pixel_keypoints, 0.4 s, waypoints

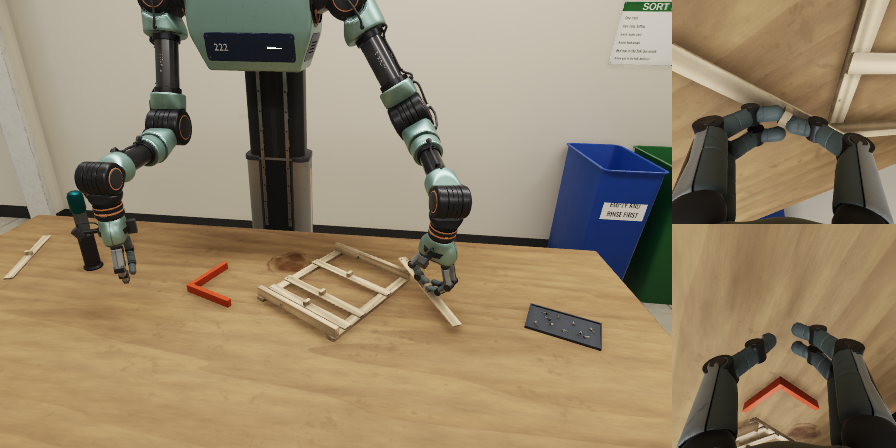R -489 114 997, 1 89 45, -31 -43 85, 16, tips 0 -17 145, 12 16 147, -12 16 147. L 220 149 1012, -6 83 55, -75 -41 53, 1, tips 0 10 129, 12 -9 131, -12 -5 129. Base. Camera 605, 1 -90 -43

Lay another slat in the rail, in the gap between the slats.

R278503500290578497292564503t500499500i500499501m500500500 L602522492589581490594585494t500498499i500504498m500499501 B500500500
